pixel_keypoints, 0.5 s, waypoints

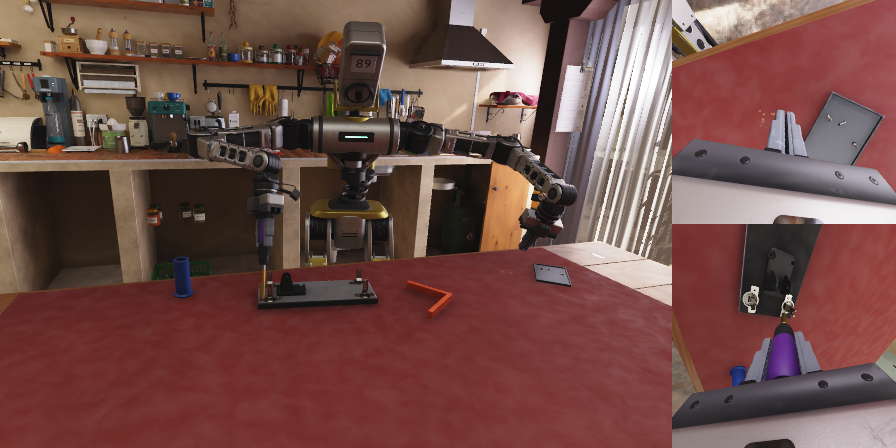R -186 48 1075, -1 99 -10, 62 -7 -78, 30. L 597 69 1319, -23 73 64, 95 32 -2, 2. Base. Camera 1274, 3 -96 -29

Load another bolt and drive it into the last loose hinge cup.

R429446498426515489429513511 L679492477655535473651530476 B500500500
